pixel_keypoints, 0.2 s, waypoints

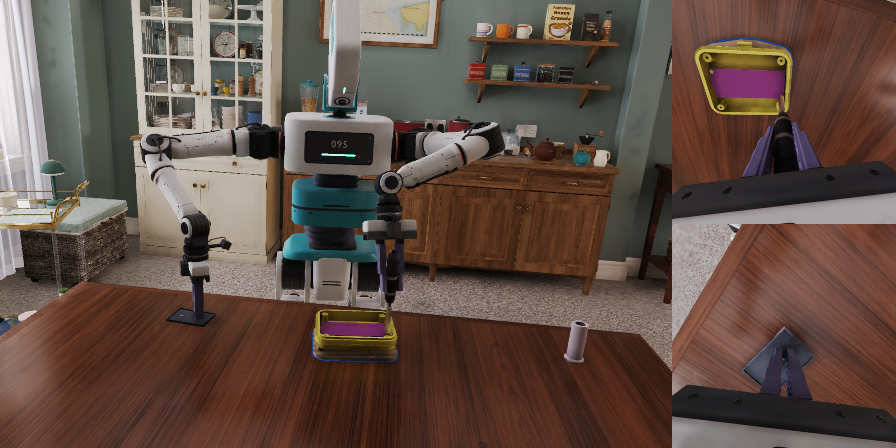R -390 253 1534, -4 96 29, 38 28 -88, 8. L 139 157 1358, 3 100 -4, 98 -2 21, 30. Base. Camera 718, 4 -96 -29

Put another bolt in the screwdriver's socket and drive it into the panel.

R361574501362628505365637496 L553519500557591497551591502
